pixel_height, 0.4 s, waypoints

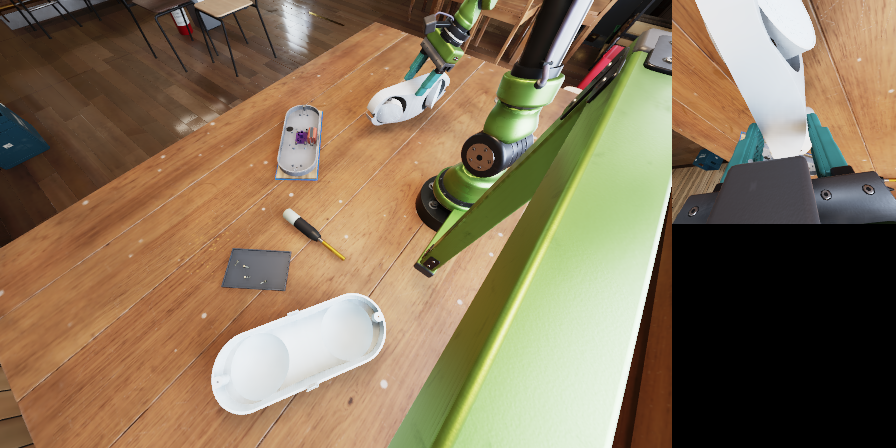R 232 384 671, -40 91 4, 46 24 -86, 51. Camera 527, 0 88 47, 100 0 0

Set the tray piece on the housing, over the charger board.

R415070188500471469490
